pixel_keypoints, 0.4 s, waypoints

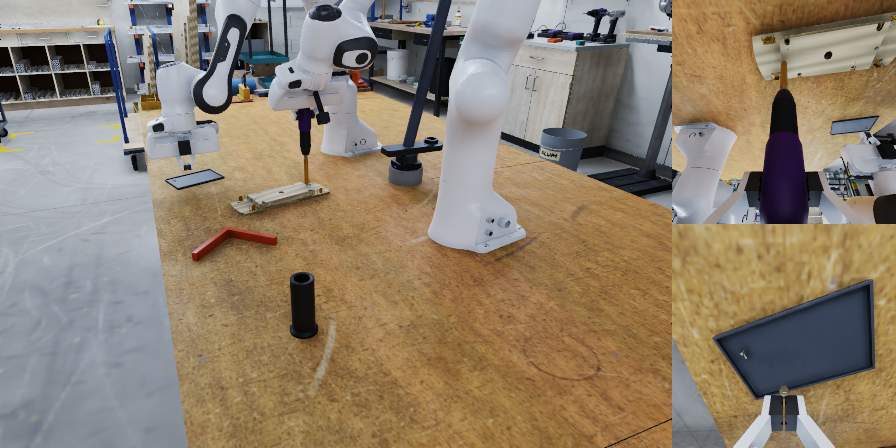R -434 -170 1399, 4 92 39, 94 -17 30, 2. L -82 -284 1245, -21 61 77, -89 20 -41, 34. Camera 509, 0 -90 -44

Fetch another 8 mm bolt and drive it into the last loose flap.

R356346493362409485366408478 L476281501464339507471338496
